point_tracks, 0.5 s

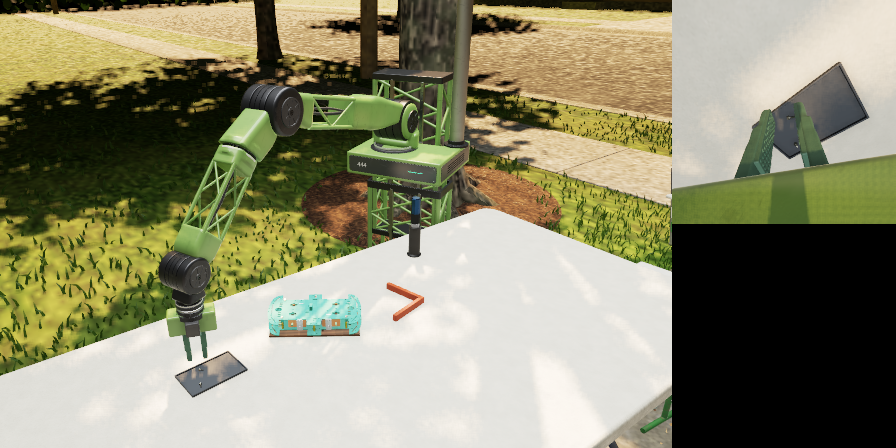R -341 331 1371, 2 91 41, 97 -12 23, 26. Base. Camera 1641, -2 -91 -41
0: (190.6, 316.0, 1.322)
1: (187.2, 358.7, 1.366)
2: (206.3, 355.3, 1.376)
base: (0.000, 0.000, 0.000)

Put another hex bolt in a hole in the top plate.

0: (190.6, 316.0, 1.322)
1: (187.2, 358.7, 1.366)
2: (206.3, 355.3, 1.377)
base: (0.050, -0.024, 0.071)
